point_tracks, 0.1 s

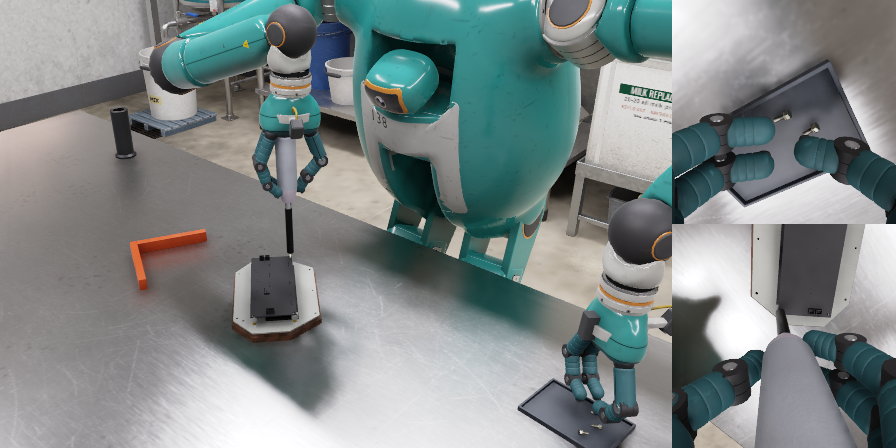R -73 -61 1072, -5 89 46, -97 7 -23, 18, tips 0 -17 143, 12 19 145, -12 17 145. L 309 219 834, -8 90 43, 15 44 -89, 10, tips 0 15 130, 12 -13 131, -12 -13 131. Base. Camera 608, -1 -88 -47
0: (289.2, 109.2, 1.017)
1: (300.1, 183.2, 1.076)
2: (275.8, 184.6, 1.067)
3: (0.000, -0.017, 0.143)
4: (0.012, 0.019, 0.145)
5: (-0.012, 0.017, 0.145)
10: (616.5, 321.4, 0.782)
11: (597.7, 413.5, 0.820)
12: (585.5, 396.5, 0.847)
13: (0.000, 0.015, 0.130)
14: (0.012, -0.013, 0.131)
15: (-0.012, -0.013, 0.131)
base: (0.000, 0.000, 0.000)

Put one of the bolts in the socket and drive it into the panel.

0: (290.6, 109.2, 1.017)
1: (296.7, 183.5, 1.074)
2: (281.7, 184.3, 1.069)
3: (0.000, 0.009, 0.129)
4: (0.012, -0.006, 0.134)
5: (-0.012, -0.003, 0.136)
10: (616.4, 321.5, 0.782)
11: (597.7, 413.5, 0.820)
12: (585.5, 396.7, 0.847)
